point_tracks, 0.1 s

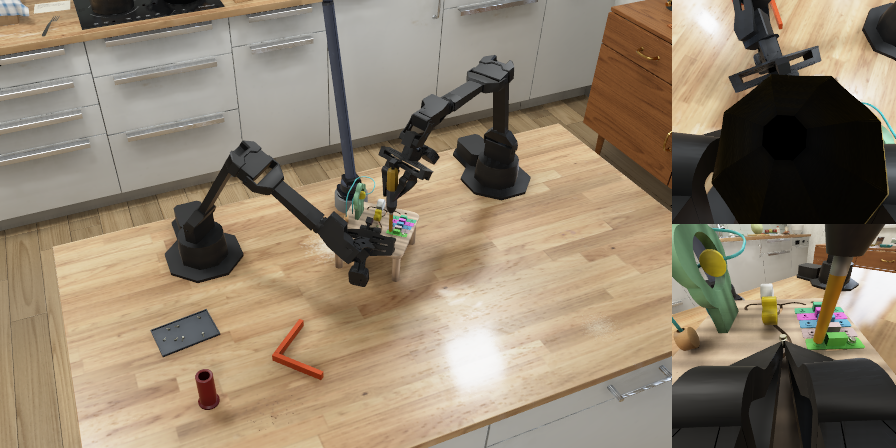R 106 20 1891, 34 -23 91, 94 18 -30, 2. L 141 -74 1818, -36 88 30, -68 -47 57, 28. Camera 1310, -1 -78 -63
0: (361.3, 242.3, 1.782)
1: (371.2, 230.0, 1.894)
2: (379.0, 231.4, 1.888)
10: (408.4, 150.9, 1.781)
11: (383.5, 189.8, 1.831)
12: (397.0, 198.1, 1.804)

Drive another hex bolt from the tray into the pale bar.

0: (361.2, 242.2, 1.781)
1: (371.4, 230.0, 1.894)
2: (378.6, 231.3, 1.888)
10: (408.3, 151.0, 1.781)
11: (384.2, 190.3, 1.830)
12: (396.2, 197.7, 1.806)
